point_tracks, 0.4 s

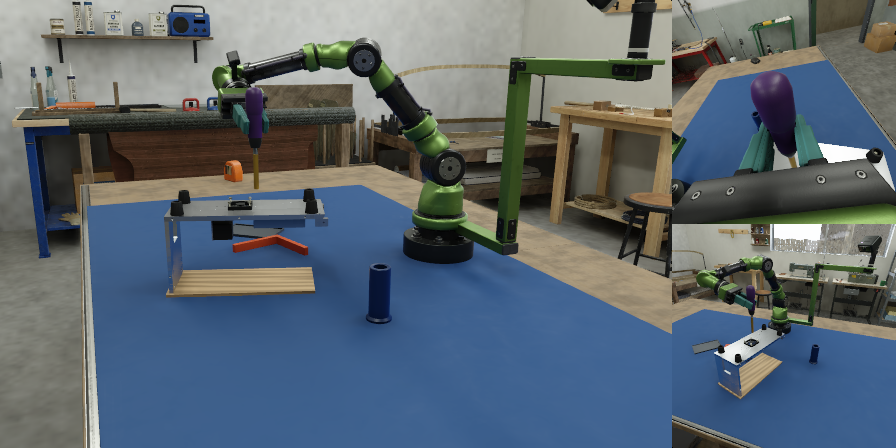R -163 -199 1227, 37 59 -71, -92 10 -39, 29. Camera 473, 1 -96 -27
0: (238.6, 97.2, 1.313)
1: (265.7, 123.5, 1.237)
2: (242.0, 124.5, 1.217)

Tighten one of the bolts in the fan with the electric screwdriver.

0: (233.0, 102.9, 1.313)
1: (251.5, 130.0, 1.230)
2: (241.8, 130.4, 1.223)
